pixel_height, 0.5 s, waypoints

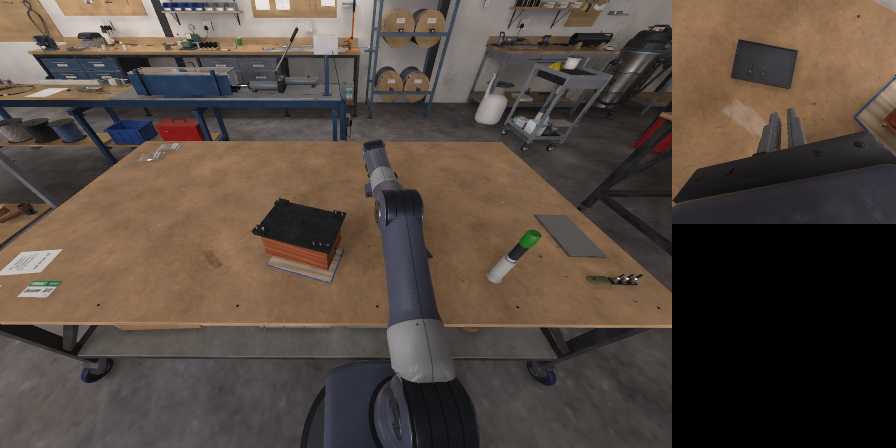R 179 569 624, 22 89 -41, -73 -13 -67, 12. Base. Head 0 45. Camera 698, 0 71 70, 100 0 0

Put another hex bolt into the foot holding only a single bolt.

R402235038491532477500 B500500500
